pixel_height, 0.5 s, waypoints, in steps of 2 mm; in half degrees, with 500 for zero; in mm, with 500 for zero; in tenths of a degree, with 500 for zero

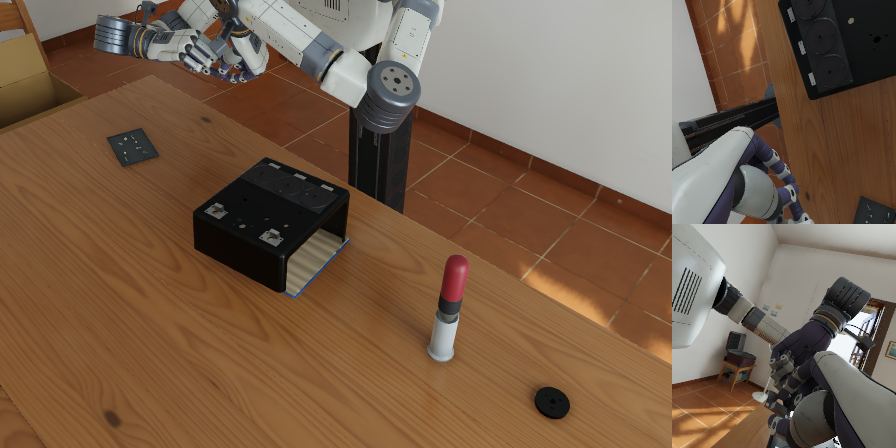R -241 549 1105, 73 69 2, 63 -66 -40, 9, tips 15 30 124, 15 64 126, 7 43 74, -10 40 66, -21 39 60. L -219 554 1081, -61 67 42, -76 -64 -10, 0, tips 17 -37 124, 18 -48 124, 7 -45 63, -10 -43 56, -22 -42 51. Base. Camera 1611, 0 66 75, 100 0 0

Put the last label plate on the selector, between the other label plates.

R220068531500500500497t500503500i500496500m500500500r500500500l500500500 L228075529t503491497i501509496m500500501r500500500l501501501 B500500500
